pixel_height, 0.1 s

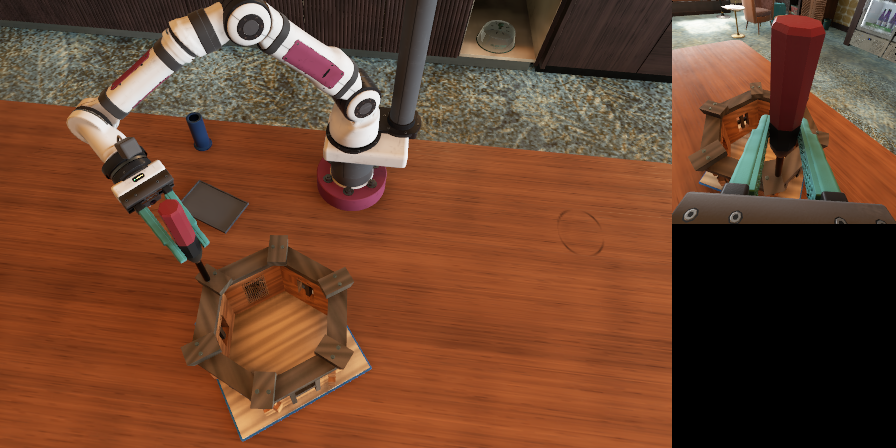R -220 627 350, 62 42 -67, -74 0 -68, 30. Camera 936, 0 85 53, 100 0 0

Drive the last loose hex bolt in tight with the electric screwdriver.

R191247306500500500471
